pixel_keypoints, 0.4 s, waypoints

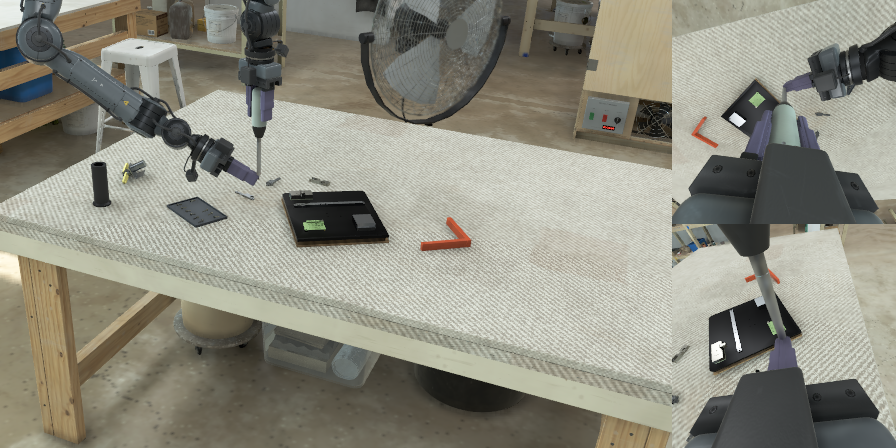R -202 -111 1856, 86 50 14, -11 44 -89, 0. L -177 -258 1783, -5 89 45, -74 -33 58, 35. Base. Camera 1663, 6 -89 -45

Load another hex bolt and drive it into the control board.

R373393499417428500415433500 L424257500420331493427334507
